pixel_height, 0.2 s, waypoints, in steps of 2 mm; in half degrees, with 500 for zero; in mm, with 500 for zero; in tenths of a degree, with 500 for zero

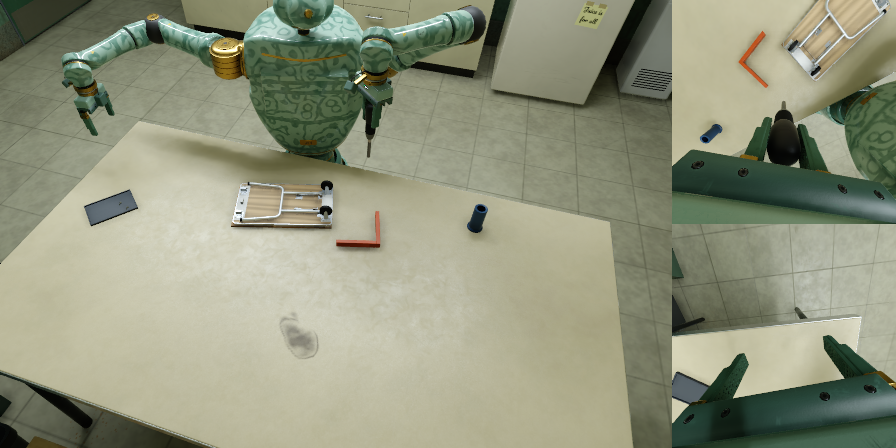R -806 980 1301, 0 100 0, 18 0 98, 105. L 99 761 1029, -1 100 -1, -49 1 87, 34. Base. Camera 1854, 0 76 65, 100 -1 0

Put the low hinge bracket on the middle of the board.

R101121437 L370118547500500500490 B489471497
